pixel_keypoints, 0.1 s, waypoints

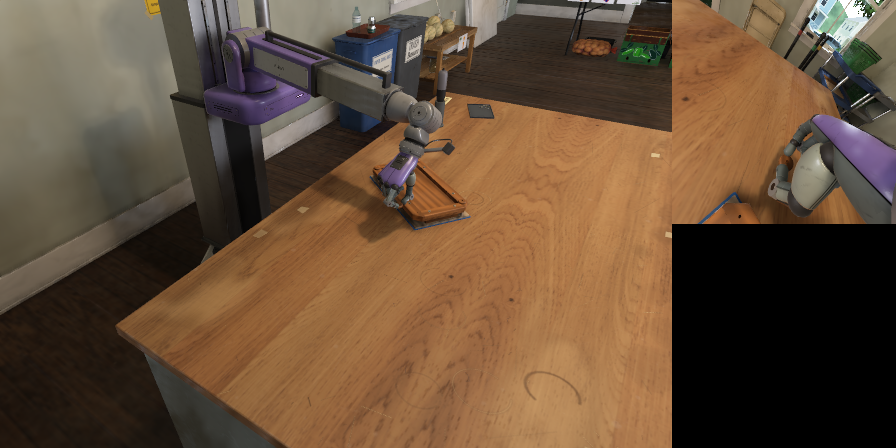R 162 -43 1130, 8 83 55, -75 42 -51, 0, tips 18 33 104, 18 63 104, 7 32 70, -8 29 64, -17 31 56. Base. Camera 698, -2 -82 -58

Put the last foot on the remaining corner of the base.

R580412533582471530576476531t500508496i501493497m500500500r500500500l500500501 B500499500
